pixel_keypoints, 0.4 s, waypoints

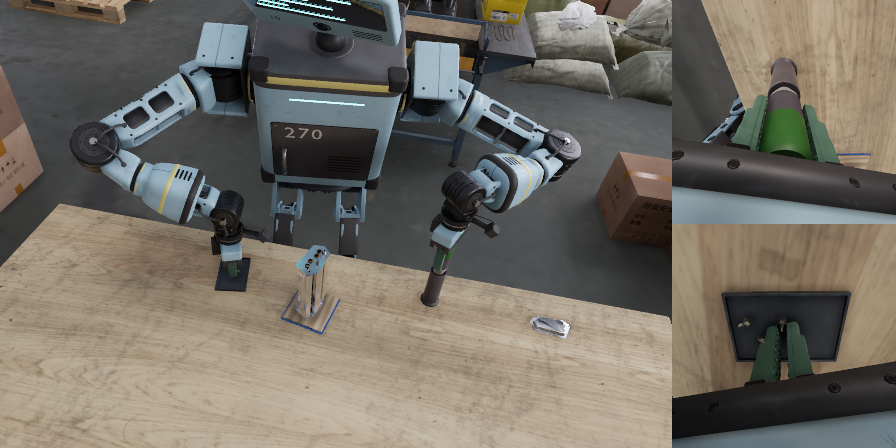R -269 119 1311, -8 73 68, 23 68 -70, 9. L 255 85 1208, -8 74 67, -58 52 -63, 36. Base. Camera 1007, 8 -74 -67

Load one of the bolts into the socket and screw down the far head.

R394518500396563497397571502 L616496500600559502608543497
